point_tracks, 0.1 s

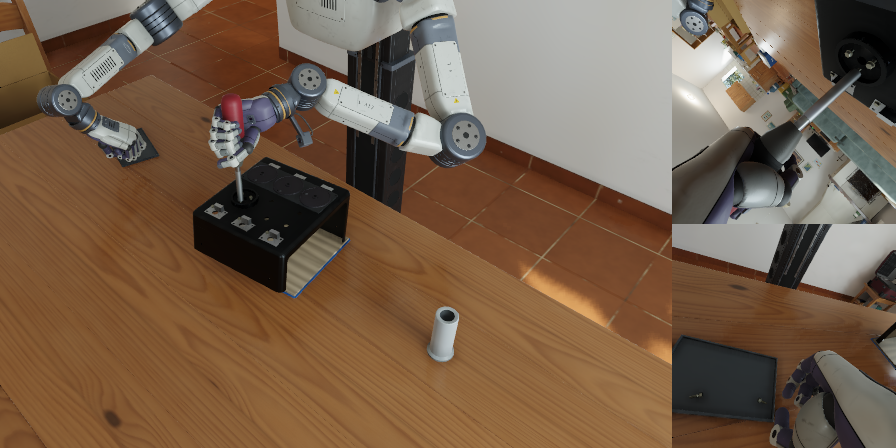R -522 -165 1428, -10 63 77, 98 -9 20, 4, tips 17 33 107, 18 60 108, 7 43 74, -10 40 66, -21 39 60. L -197 -113 992, -21 69 -69, 96 0 -29, 0, tips 36 -61 104, 20 -34 73, 5 -35 73, -9 -28 70, -21 -27 69. Base. Camera 1611, 0 -75 -66
0: (115.9, 119.5, 1.336)
1: (120.0, 157.0, 1.426)
2: (130.1, 156.4, 1.431)
3: (0.017, 0.033, 0.107)
4: (0.018, 0.060, 0.108)
5: (0.007, 0.043, 0.074)
6: (-0.010, 0.040, 0.066)
7: (-0.021, 0.039, 0.060)
10: (243.3, 118.4, 1.075)
11: (226.2, 157.5, 0.989)
12: (215.8, 157.8, 0.995)
13: (0.036, -0.061, 0.104)
14: (0.020, -0.034, 0.073)
15: (0.005, -0.035, 0.073)
16: (-0.009, -0.028, 0.070)
17: (-0.021, -0.027, 0.069)
base: (0.000, 0.000, 0.000)

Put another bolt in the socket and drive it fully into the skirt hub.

0: (116.0, 119.4, 1.336)
1: (120.1, 156.9, 1.426)
2: (130.1, 156.3, 1.431)
5: (0.007, 0.044, 0.074)
10: (243.3, 119.0, 1.076)
11: (226.0, 158.5, 0.991)
12: (215.7, 158.8, 0.997)
13: (0.034, -0.073, 0.097)
14: (0.021, -0.043, 0.056)
15: (0.006, -0.043, 0.051)
16: (-0.010, -0.042, 0.048)
17: (-0.022, -0.041, 0.047)
